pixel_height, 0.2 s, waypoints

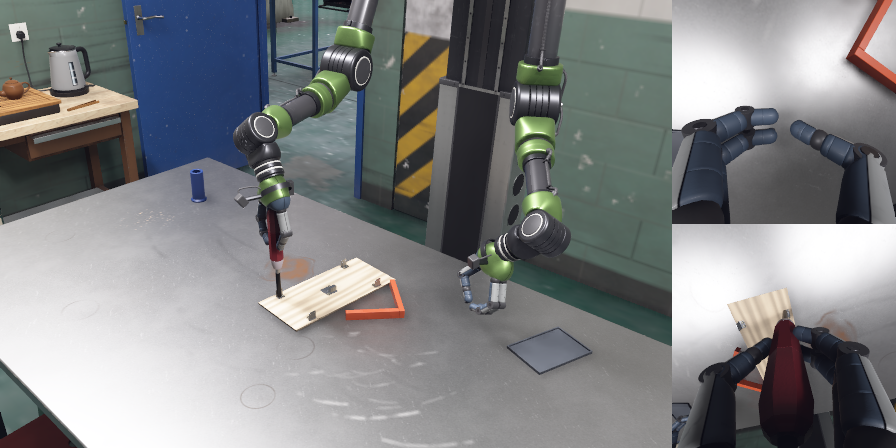R -120 672 1213, 2 100 1, -55 0 84, 19, tips 0 -18 145, 12 18 146, -12 17 145. L 302 774 1118, -35 93 -8, -48 -10 87, 12, tips 0 15 130, 12 -14 131, -12 -14 131. Base. Camera 836, 1 46 89, 100 -2 0

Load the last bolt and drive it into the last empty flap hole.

R276239165500500500485t500519492i500483493m500483493 L470305062t500500500i500500500m500501500 B500500500
